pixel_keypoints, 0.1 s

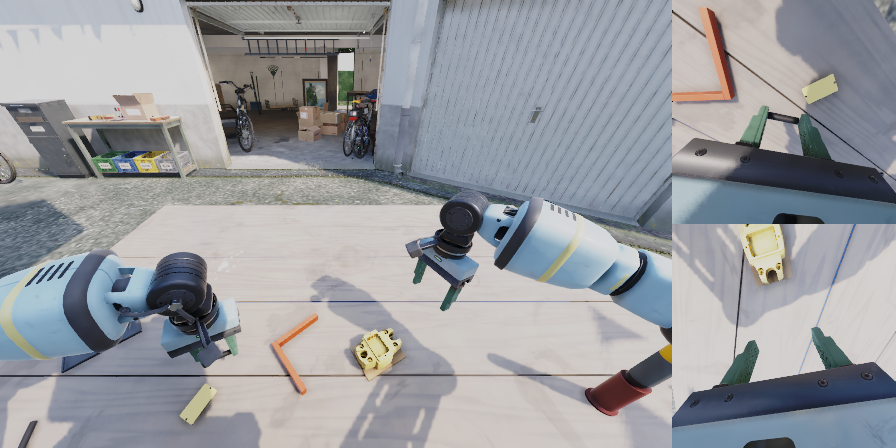R 221 156 520, -8 85 52, -45 -49 74, 74. L -234 261 450, 0 83 56, -90 23 -36, 43. Base. Camera 564, 0 -83 -56

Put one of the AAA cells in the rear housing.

R631524516629608517597565515 L395631510397699499423672517 B500500500
